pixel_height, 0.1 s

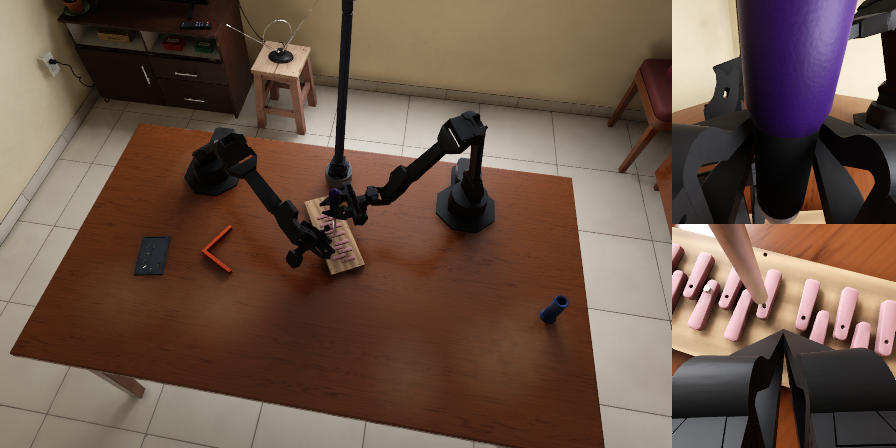R -34 1366 830, 45 82 36, 63 0 -78, 0. L -47 1206 857, -97 -1 -25, -25 0 97, 29. Camera 1395, -1 83 55, 100 1 0

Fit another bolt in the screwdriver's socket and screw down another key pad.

R328242029500500500500 L324208187500500500490
